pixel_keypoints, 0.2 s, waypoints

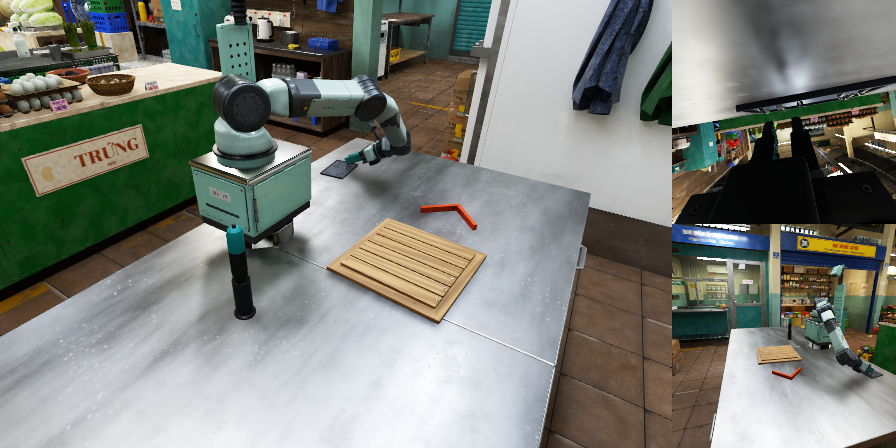R 56 -253 1556, -79 17 59, -47 46 -76, 19. Camera 649, 2 -85 -53

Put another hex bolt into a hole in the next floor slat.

R539393503514405501512408507
